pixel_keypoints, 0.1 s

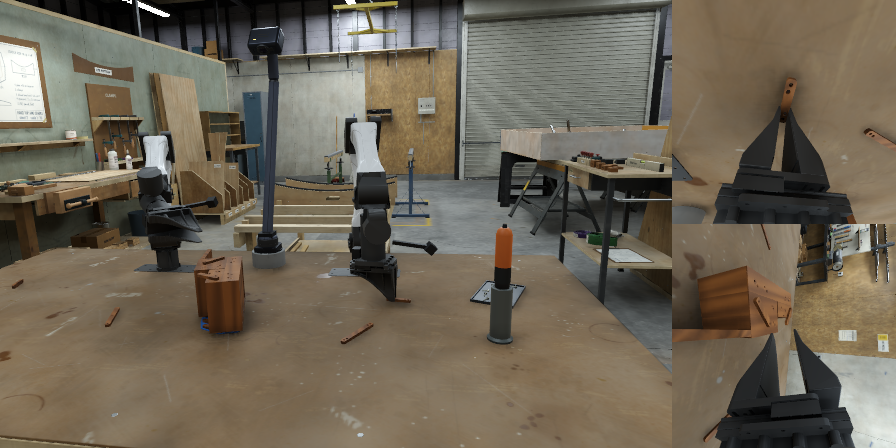R -325 25 1110, 59 46 -66, 17 -87 -46, 26. L 132 168 1104, 4 98 18, -32 18 -93, 10. Camera 419, -3 -98 -21

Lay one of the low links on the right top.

R345462478373503484372476484 L554528500554605503557600494
